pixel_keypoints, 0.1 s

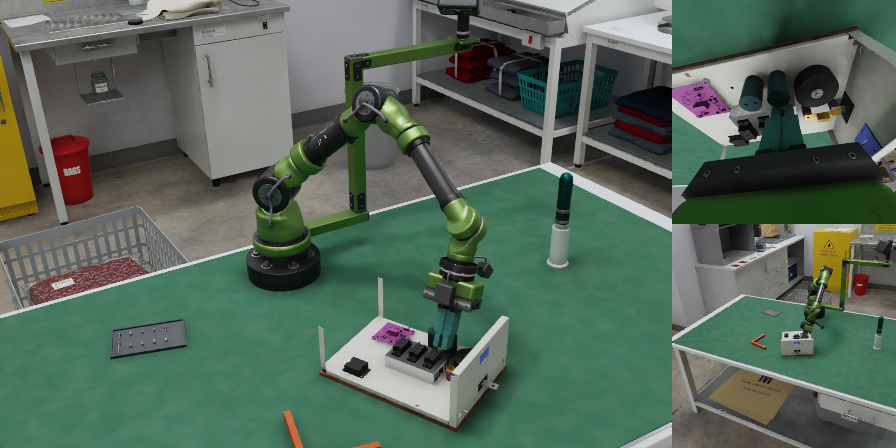R 197 215 1400, -17 97 18, 81 24 -53, 5. Camera 905, -4 -89 -46

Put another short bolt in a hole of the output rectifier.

R618581500599670501613677499
